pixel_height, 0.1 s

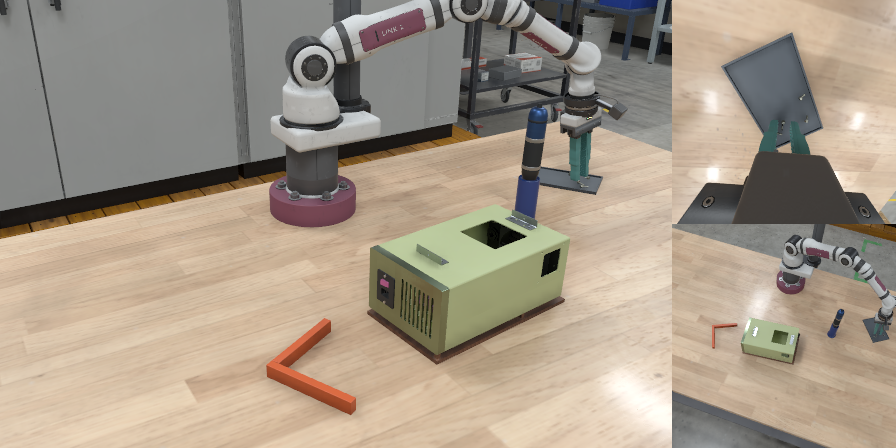R 515 554 1377, 13 99 3, 82 -13 56, 17. Camera 583, 0 44 90, 100 0 0

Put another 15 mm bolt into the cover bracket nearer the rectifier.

R578171029481500499500
